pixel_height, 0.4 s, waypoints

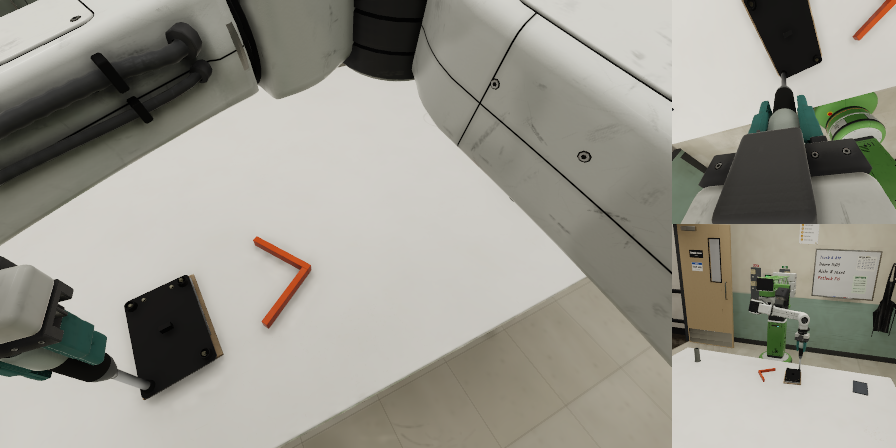R -271 317 80, 0 100 1, 95 0 30, 37. Base. Head -25 52. Camera 507, 0 79 62, 100 0 0

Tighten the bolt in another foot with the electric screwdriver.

R069356185500500500463 B500500500 E500500
